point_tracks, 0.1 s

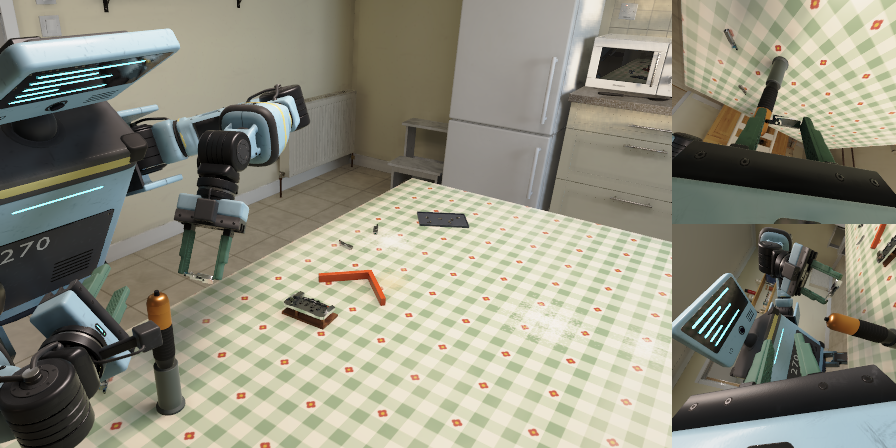R -295 80 709, -8 -47 88, 45 77 45, 30. L -224 77 902, -16 97 -16, 99 15 -8, 48. Base. Camera 1429, 3 -91 -41
0: (78.0, 345.6, 0.604)
1: (97.1, 270.1, 0.698)
2: (121.3, 297.5, 0.720)
10: (214.1, 199.2, 0.921)
11: (220.1, 272.2, 0.899)
12: (180.4, 265.9, 0.905)
base: (0.000, 0.000, 0.000)

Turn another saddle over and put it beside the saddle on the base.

0: (77.8, 345.3, 0.603)
1: (96.8, 269.8, 0.698)
2: (121.0, 297.3, 0.720)
10: (226.9, 201.4, 0.935)
11: (229.9, 273.4, 0.927)
12: (194.1, 266.4, 0.925)
